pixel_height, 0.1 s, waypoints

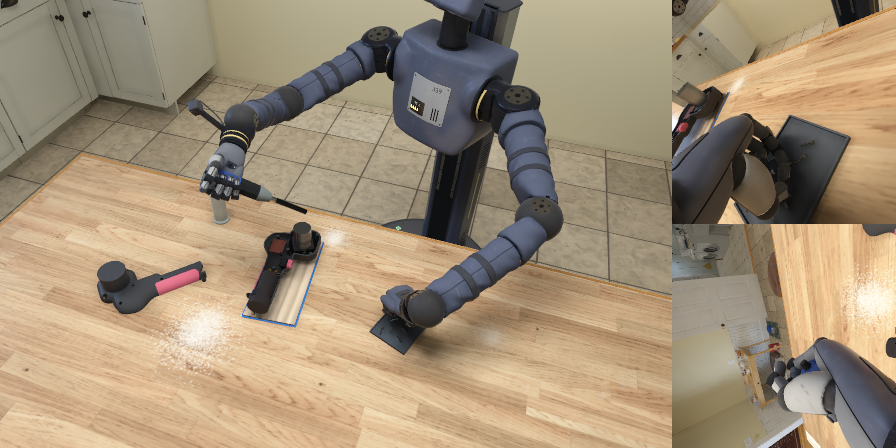R -222 650 754, 26 -31 -92, -53 74 -40, 0, tips 36 65 102, 20 38 69, 6 37 69, -9 33 68, -22 30 67. L 164 1012 713, 3 100 4, 32 3 -95, 0, tips 18 -39 106, 19 -52 108, 6 -45 63, -10 -43 56, -22 -42 50. Base. Camera 1016, 0 70 71, 100 0 0

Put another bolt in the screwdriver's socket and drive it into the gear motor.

R217187368501501500500t497509494i501507484m500507483r500507479l500508478 L403319000500500500500t502490495i503510493m500501501r500500500l501501501 B500500500
